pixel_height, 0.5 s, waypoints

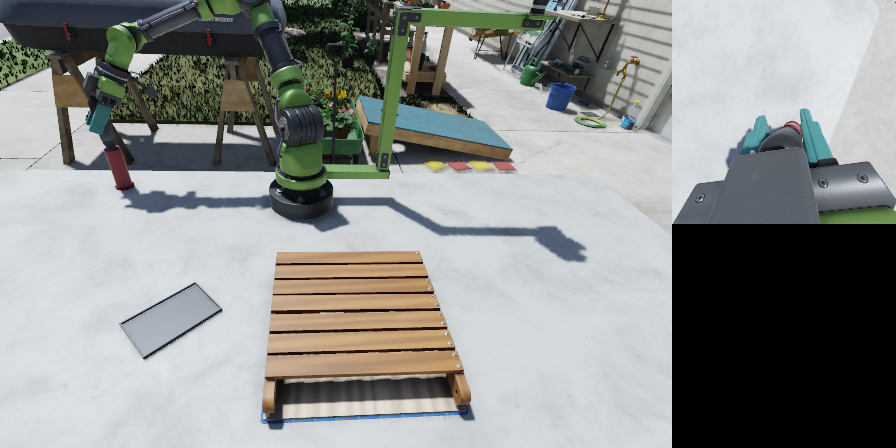R -575 371 868, -44 84 -31, -57 0 82, 38. Camera 551, 3 60 80, 100 -5 0

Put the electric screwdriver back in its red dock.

R096128170499500500522
